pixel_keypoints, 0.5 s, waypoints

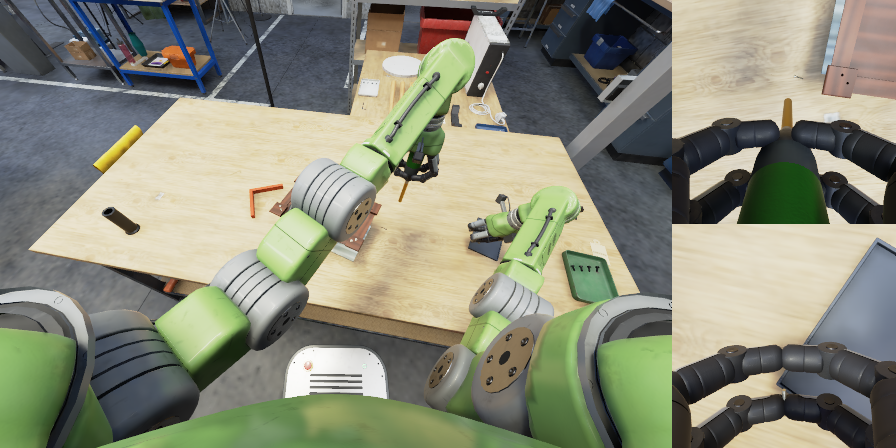R 467 39 782, -18 32 93, 98 4 18, 0, tips 18 -6 129, 18 6 129, -18 6 130, -18 -7 130. L 195 -129 618, 3 55 83, -93 -28 22, 6, tips 19 12 129, 18 -11 130, -18 -7 129, -18 10 129. Base. Camera 724, 0 -54 -84

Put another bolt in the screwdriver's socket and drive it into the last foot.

R659501491622512487625506492t500503499i500495497m500494497r500506497 L586367498570425497577426500t500490493i500524476m500517488r500477482 B500500500
